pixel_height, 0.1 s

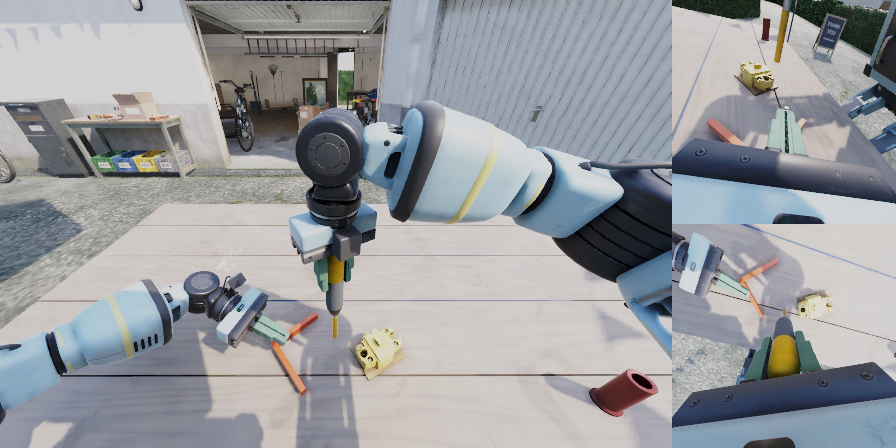R -3 274 252, 0 100 0, 88 0 48, 31. L -115 472 265, 89 31 -32, -34 0 -94, 2. Base. Camera 555, 0 56 83, 100 0 0

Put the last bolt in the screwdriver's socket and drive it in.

R333276281500500500470 L305340079498485489498 B500500500
